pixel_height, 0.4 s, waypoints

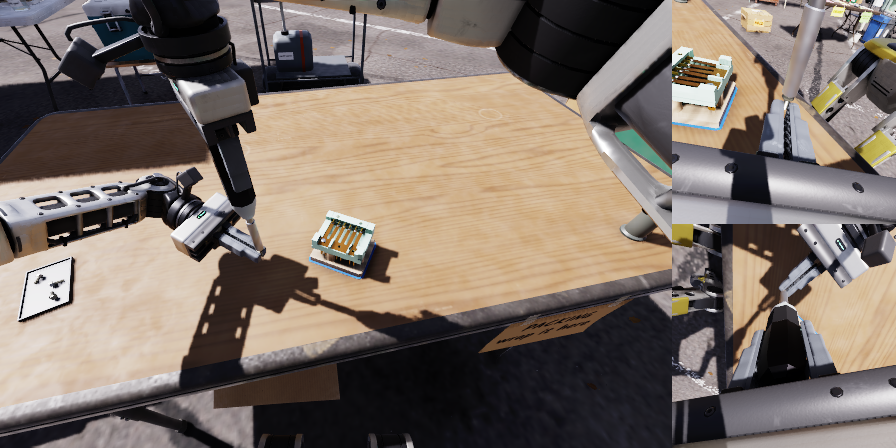R -124 221 278, 1 100 0, -56 1 83, 33. L -134 396 281, 88 22 -42, -43 0 -90, 4. Base. Head 0 49. Camera 497, 0 75 66, 100 0 0

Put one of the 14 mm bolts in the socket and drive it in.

R235173271500500500467 L255251103500500499496 B500500500
